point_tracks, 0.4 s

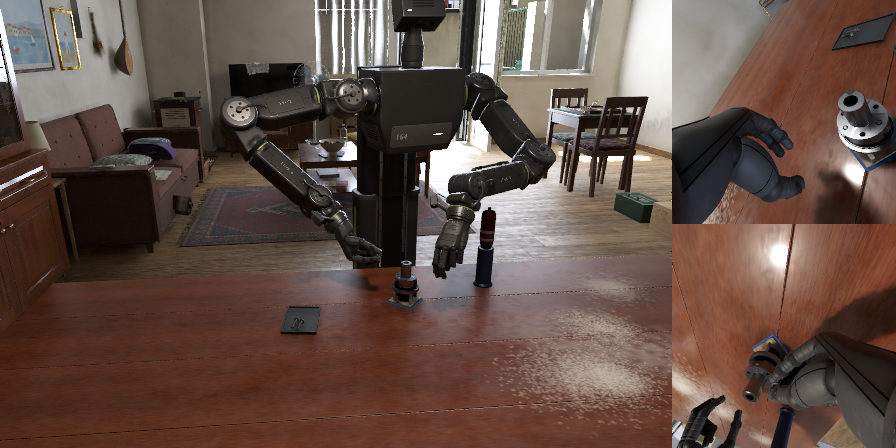R 98 72 1215, 89 19 -41, -2 93 38, 2, tips 14 32 105, 20 47 106, 6 47 105, -8 34 52, -18 34 47. L 247 106 1147, 2 94 33, 51 -29 81, 30, tips 12 -18 104, 20 -61 105, 5 -61 105, -8 -34 55, -18 -33 50. Base. Camera 582, -1 -94 -33
0: (331.6, 242.6, 1.264)
1: (375.9, 248.8, 1.211)
2: (375.4, 256.9, 1.219)
3: (0.014, 0.032, 0.105)
4: (0.020, 0.047, 0.106)
5: (0.006, 0.047, 0.105)
6: (-0.008, 0.034, 0.052)
7: (-0.018, 0.034, 0.047)
10: (446.2, 219.6, 1.107)
11: (446.8, 265.2, 1.168)
12: (439.5, 273.3, 1.127)
13: (0.012, -0.018, 0.104)
14: (0.020, -0.061, 0.105)
15: (0.005, -0.061, 0.105)
16: (-0.008, -0.034, 0.055)
17: (-0.018, -0.033, 0.050)
base: (0.000, 0.000, 0.000)

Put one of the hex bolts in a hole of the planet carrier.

0: (342.1, 246.8, 1.253)
1: (387.9, 252.8, 1.203)
2: (387.2, 260.5, 1.210)
3: (0.014, 0.037, 0.104)
4: (0.020, 0.044, 0.105)
5: (0.006, 0.044, 0.104)
6: (-0.008, 0.034, 0.053)
10: (446.2, 219.6, 1.107)
11: (446.8, 265.2, 1.168)
12: (439.4, 273.4, 1.127)
13: (0.013, -0.018, 0.104)
15: (0.005, -0.060, 0.104)
16: (-0.008, -0.034, 0.056)
